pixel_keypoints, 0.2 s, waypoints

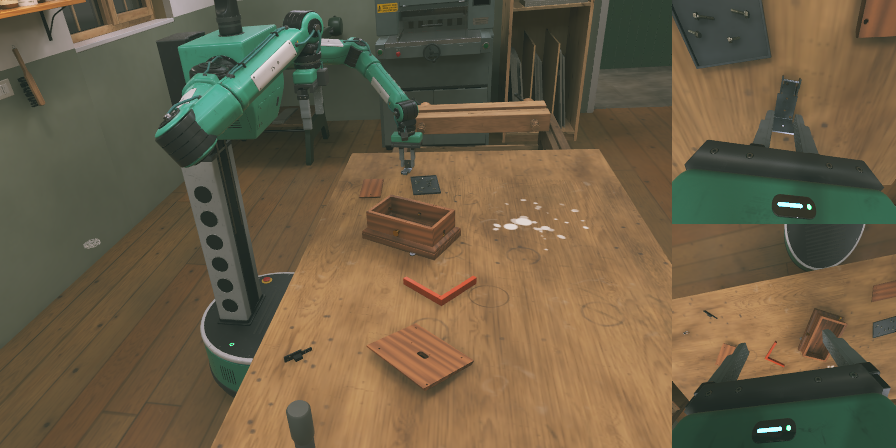R -55 -265 1269, 10 87 48, 20 -49 85, 110. L 277 -234 1994, 10 87 48, -93 -10 36, 28. Base. Camera 801, -10 -87 -48

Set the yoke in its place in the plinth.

R471265500470351500483327500 L569361498568406496573406501
